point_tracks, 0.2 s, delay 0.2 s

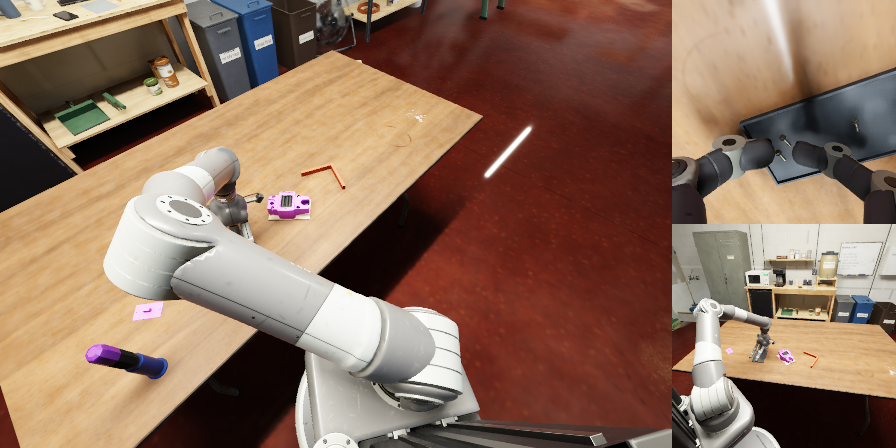R -323 36 881, -12 63 76, 43 73 -54, 14, tips 0 -20 158, 30 124 157, 0 17 160, -30 121 160. Base. Camera 770, 0 -57 -82
0: (228.1, 209.2, 0.790)
1: (233.3, 230.4, 0.891)
2: (235.8, 238.4, 0.872)
3: (0.000, -0.020, 0.158)
4: (0.030, 0.124, 0.157)
5: (0.000, 0.017, 0.160)
6: (-0.030, 0.121, 0.160)
base: (0.000, 0.000, 0.000)

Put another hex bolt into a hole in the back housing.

0: (234.9, 209.8, 0.805)
1: (233.8, 232.8, 0.896)
2: (235.9, 239.6, 0.880)
3: (0.000, -0.019, 0.157)
4: (0.030, 0.119, 0.161)
5: (0.000, 0.015, 0.159)
6: (-0.030, 0.119, 0.161)
